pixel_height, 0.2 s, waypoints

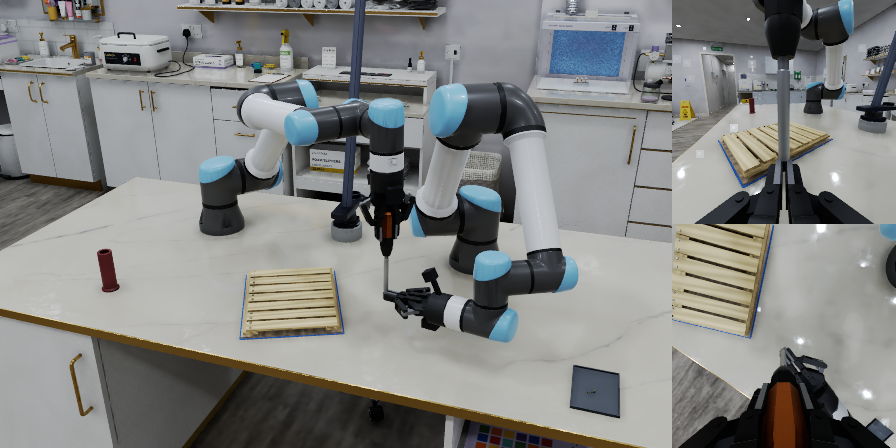R 107 635 1377, 2 100 -1, 95 -1 31, 30. L 125 807 1366, -82 6 57, 57 0 82, 3. Camera 905, -1 41 91, 100 2 0

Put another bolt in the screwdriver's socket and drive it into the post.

R386229269500500500491 L393295100500500500497
